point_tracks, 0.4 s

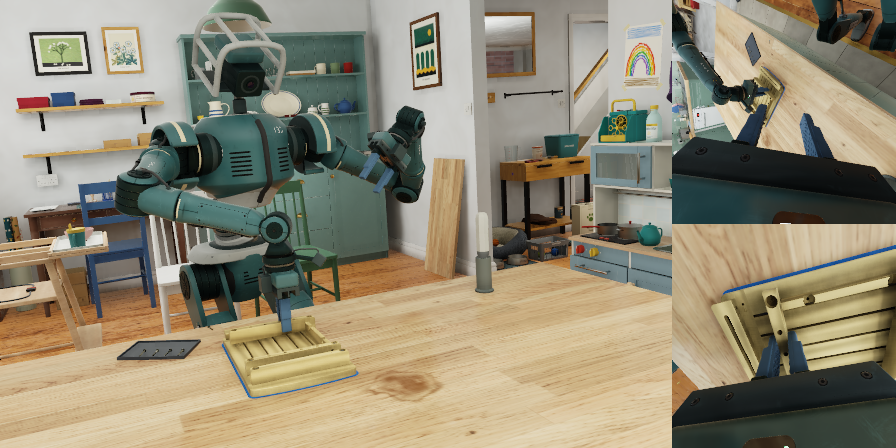R -108 212 1265, 7 98 16, 34 13 -93, 13. L 90 -108 1519, -51 81 -29, 63 58 52, 48. Base. Camera 447, -8 -98 -16
0: (279.1, 268.3, 1.246)
1: (282.0, 321.2, 1.280)
2: (286.0, 325.6, 1.250)
10: (393.2, 144.2, 1.553)
11: (378.2, 188.8, 1.536)
12: (362.2, 172.3, 1.501)
base: (0.000, 0.000, 0.000)

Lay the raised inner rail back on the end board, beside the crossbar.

0: (279.7, 270.6, 1.245)
1: (283.3, 324.3, 1.274)
2: (285.8, 327.1, 1.255)
10: (393.2, 144.2, 1.553)
11: (378.2, 188.8, 1.536)
12: (362.3, 172.3, 1.501)
